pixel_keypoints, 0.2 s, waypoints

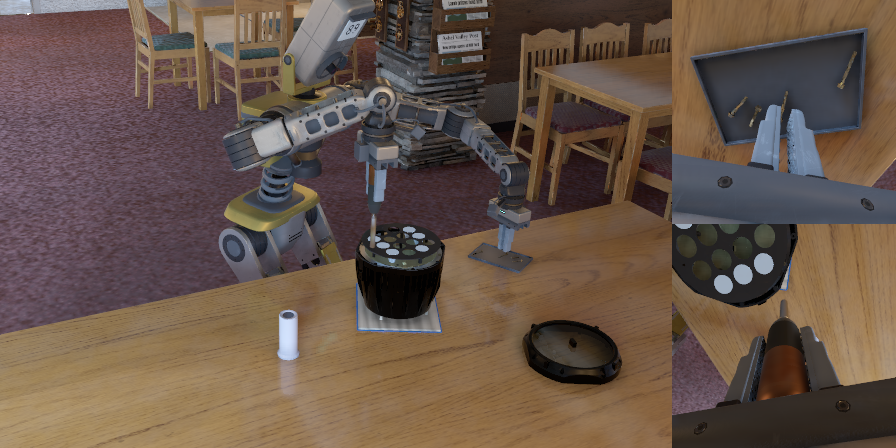R 82 -67 1636, -2 90 44, 34 42 -84, 31. L 454 58 2095, -3 90 44, -55 -38 74, 8. Base. Camera 991, 2 -90 -44

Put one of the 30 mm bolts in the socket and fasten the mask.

R540369500536447492539453508 L672476502661533503671541500 B500500500
